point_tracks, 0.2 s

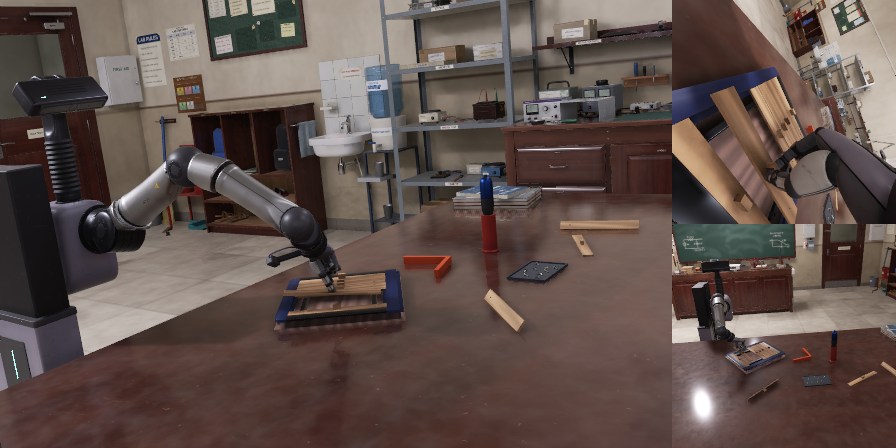R -10 137 1591, 40 89 21, 10 -27 96, 0, tips 14 32 104, 14 47 105, 5 38 53, -8 36 47. Base. Camera 526, -11 -97 -20
0: (308.9, 236.6, 1.566)
1: (330.2, 286.2, 1.581)
2: (331.2, 283.0, 1.601)
3: (0.014, 0.032, 0.104)
4: (0.014, 0.047, 0.105)
5: (0.005, 0.038, 0.053)
6: (-0.008, 0.036, 0.047)
base: (0.000, 0.000, 0.000)

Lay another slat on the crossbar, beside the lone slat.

0: (309.0, 237.2, 1.567)
1: (330.4, 286.8, 1.582)
2: (331.3, 283.6, 1.601)
3: (0.015, 0.042, 0.101)
4: (0.016, 0.036, 0.101)
